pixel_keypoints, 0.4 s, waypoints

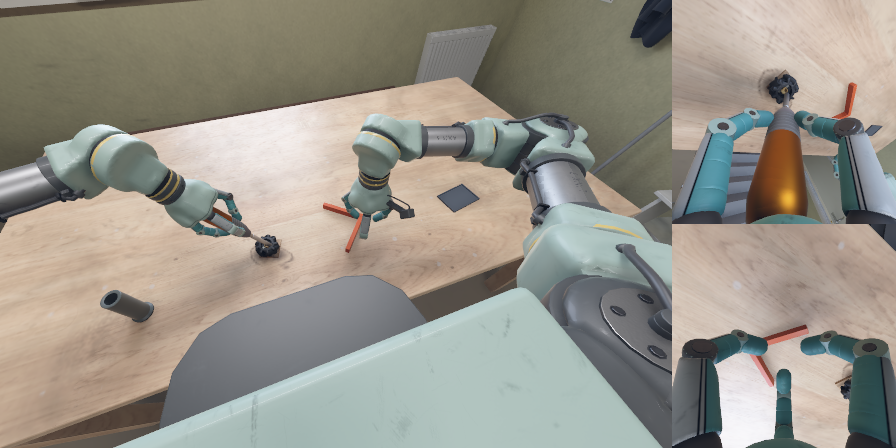R 73 -2 598, -1 57 82, -94 27 -19, 40, tips 0 -28 133, 25 14 133, -24 14 133. L -235 5 545, 35 42 83, 13 -91 40, 29, tips 0 22 146, 19 -11 145, -21 -11 145. Base. Camera 1356, 0 -57 -82

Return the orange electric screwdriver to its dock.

R534448499t500500500i500500500m500500500 L341453458392486461387507471t500475486i472515481m531515480 B500500500
